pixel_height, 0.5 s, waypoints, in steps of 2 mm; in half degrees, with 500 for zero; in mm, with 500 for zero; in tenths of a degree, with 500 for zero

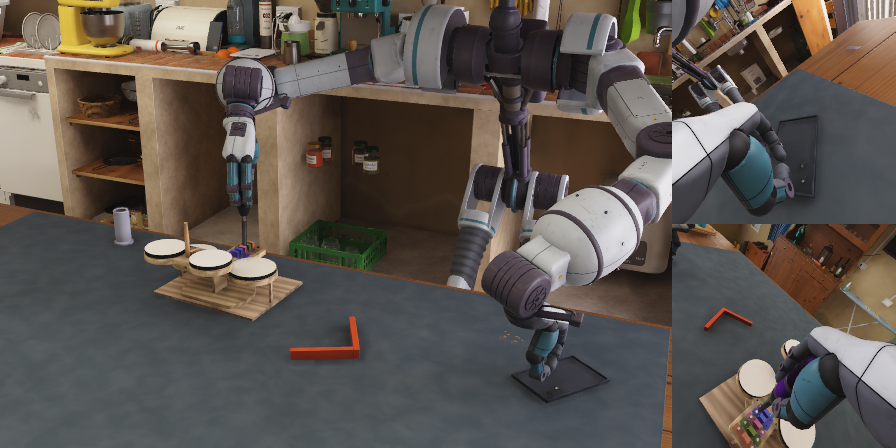R -198 574 1626, 0 100 -1, -11 -1 -99, 24, tips 22 36 153, 33 80 154, 9 82 154. L 376 757 1204, 4 100 1, -54 3 -84, 0, tips 24 -45 133, 27 -72 135, 9 -54 93. Base. Camera 1547, 0 37 93, 100 0 0

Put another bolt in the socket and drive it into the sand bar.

R244192489500500500485t502527491i498490497m500484493 L544372394500500500501t500499500i500500500m500500500 B500500500
